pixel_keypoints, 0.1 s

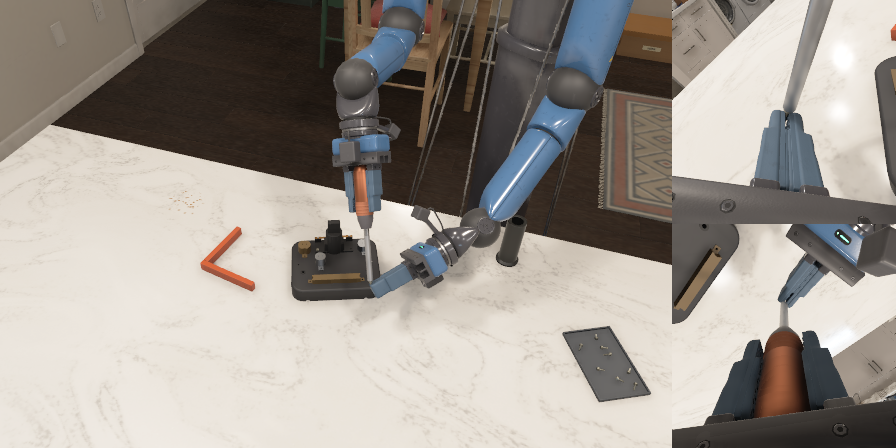R 52 -34 1055, 7 99 9, 81 -1 -59, 32. L 78 118 1071, -86 49 -10, -17 -9 98, 2. Base. Camera 1674, 0 -74 -68

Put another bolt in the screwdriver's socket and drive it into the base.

R524373501524473492534472510 L596545500540592497541595502 B500500500
